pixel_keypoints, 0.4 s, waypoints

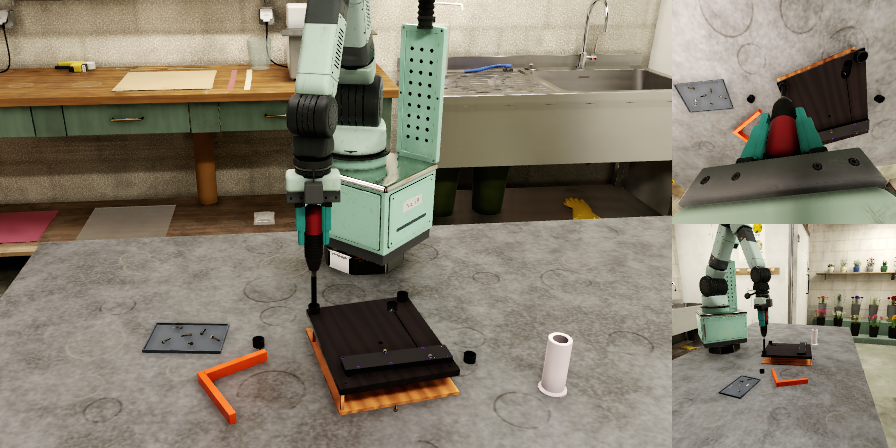R -41 23 1188, 0 93 36, 100 -2 6, 34. Camera 712, 0 -92 -40

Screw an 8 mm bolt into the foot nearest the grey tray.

R475424503471517504481518502
